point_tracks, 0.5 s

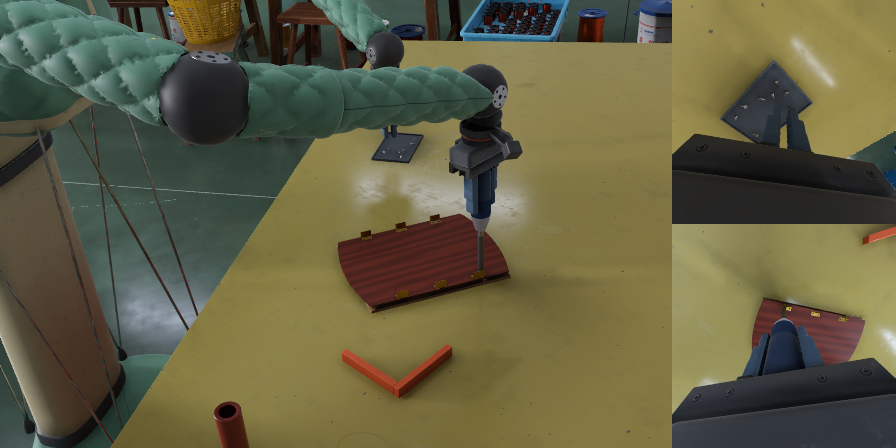R 258 -40 1363, 10 85 51, -75 40 -52, 36. L 132 -224 1878, 9 84 53, -97 20 -15, 10. Camera 1655, -9 -84 -54
0: (479.5, 139.0, 1.302)
1: (489.7, 194.5, 1.378)
2: (469.3, 206.4, 1.349)
10: (386.1, 85.8, 1.814)
11: (382.8, 132.7, 1.876)
12: (394.5, 130.5, 1.880)

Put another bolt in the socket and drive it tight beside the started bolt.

0: (479.5, 140.8, 1.304)
1: (483.3, 199.9, 1.370)
2: (476.0, 204.2, 1.360)
10: (386.7, 89.5, 1.815)
11: (383.2, 136.1, 1.877)
12: (395.0, 134.1, 1.881)
